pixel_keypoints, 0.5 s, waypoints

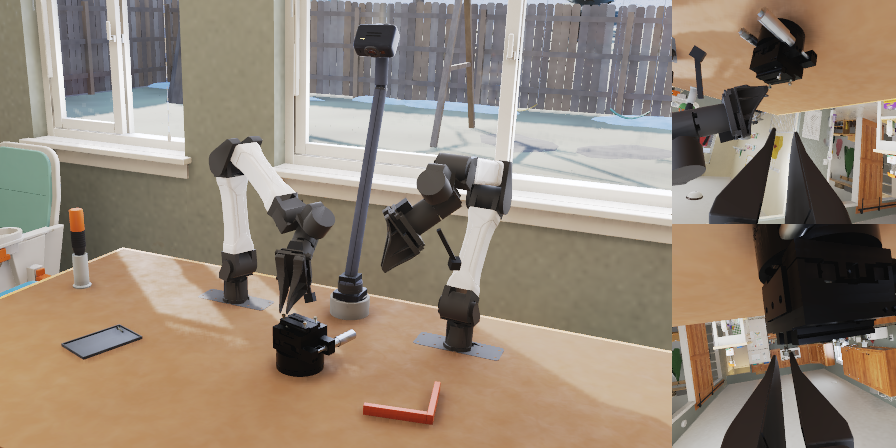R -109 180 1537, -25 65 -72, 97 13 -21, 12. L 105 86 1471, -81 57 14, 3 28 -96, 17. Camera 728, 2 -96 -28

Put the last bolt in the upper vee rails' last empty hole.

R456546495430605501443608499 L598511500
